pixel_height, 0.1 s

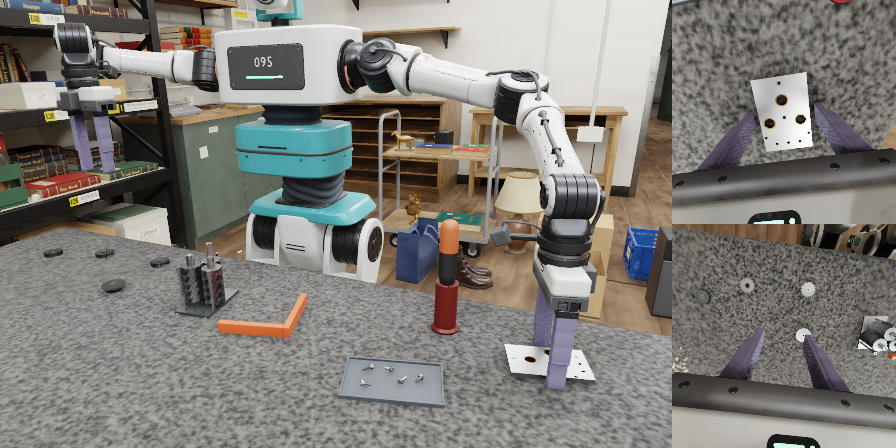R -529 196 1025, 0 100 0, 89 0 -45, 60. L 312 437 619, 0 100 0, 20 0 98, 92. Base. Camera 451, -1 32 95, 100 3 0

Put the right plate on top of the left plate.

L547358014500500500469 B500500500
